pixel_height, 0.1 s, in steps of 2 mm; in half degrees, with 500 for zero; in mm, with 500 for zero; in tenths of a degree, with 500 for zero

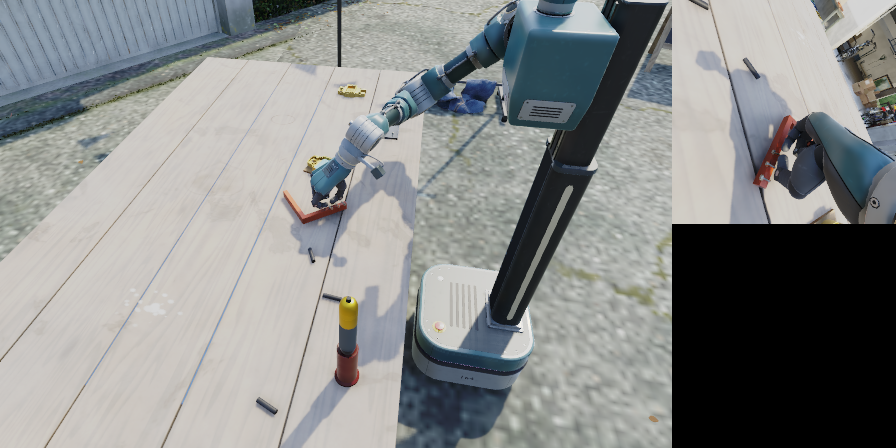R -26 755 876, -3 98 18, -88 6 -47, 0, tips 17 35 106, 19 56 109, 6 43 70, -10 41 63, -21 40 57. Base. Camera 1538, 0 69 73, 100 1 0

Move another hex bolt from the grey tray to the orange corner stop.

R329197400498491500505t500497500i499506499m500500502r500500502l500500502 B500500500
